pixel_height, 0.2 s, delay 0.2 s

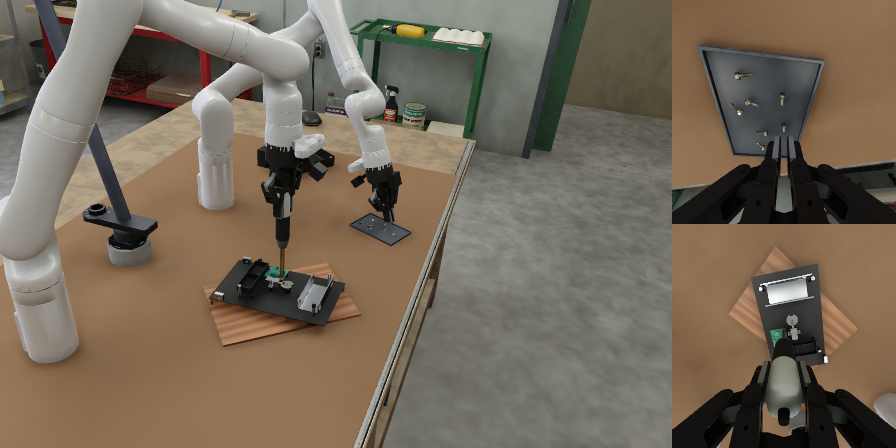R -78 592 1067, 0 100 0, -45 0 -89, 30. L 192 785 1389, 28 94 -20, 58 0 82, 7. Camera 829, 3 51 86, 100 -6 0

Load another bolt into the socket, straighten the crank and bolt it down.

R282207229500500500490 L388213044500500500502
